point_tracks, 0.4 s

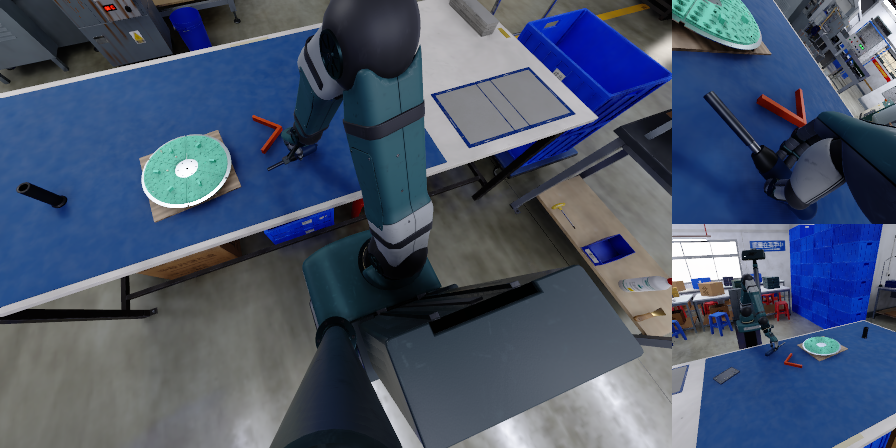R -139 -250 794, 7 31 95, -62 -73 29, 24, tips 15 28 124, 21 67 125, 5 67 124. Base. Camera 697, 0 -36 -93
0: (286.7, 128.5, 0.681)
1: (299.4, 156.6, 0.788)
2: (292.4, 148.6, 0.800)
3: (0.015, 0.028, 0.124)
4: (0.021, 0.067, 0.125)
5: (0.005, 0.067, 0.124)
base: (0.000, 0.000, 0.000)

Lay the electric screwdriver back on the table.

0: (287.4, 131.3, 0.691)
1: (298.6, 157.4, 0.801)
2: (294.0, 152.2, 0.809)
3: (0.018, 0.051, 0.116)
4: (0.020, 0.051, 0.120)
5: (0.005, 0.060, 0.121)
